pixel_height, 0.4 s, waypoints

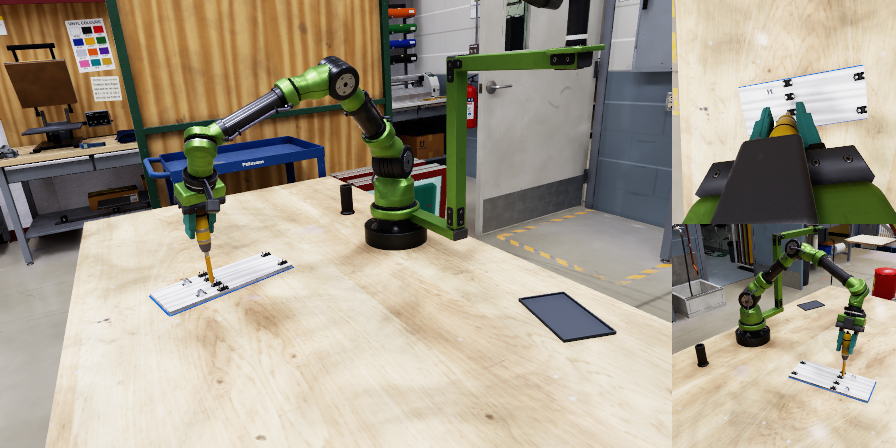R -331 326 961, -27 90 34, 77 -1 64, 34. Camera 473, -3 33 94, 100 8 0

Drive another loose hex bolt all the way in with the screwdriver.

R199228146500499500466
